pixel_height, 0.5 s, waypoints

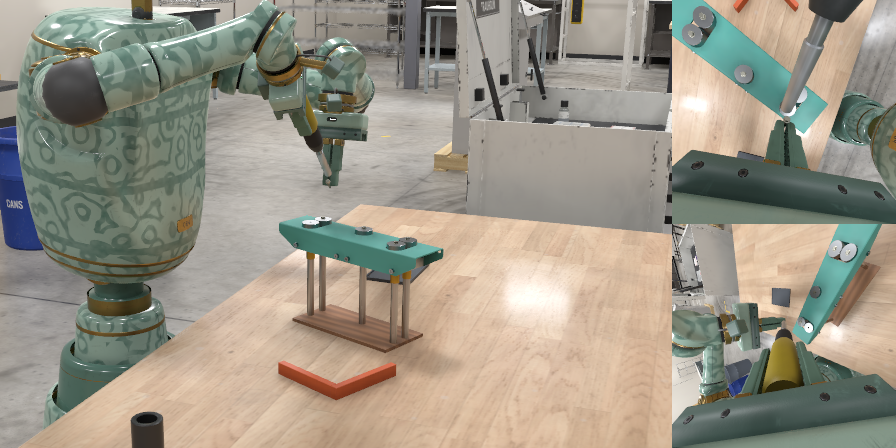R -49 253 1589, 24 71 66, 1 68 -73, 34. L -6 386 1729, -7 98 -20, -96 -1 29, 3. Base. Camera 635, 0 26 97, 100 -1 0

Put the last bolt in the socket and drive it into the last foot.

R303117383500500500490 L328177252500506499497 B500500500
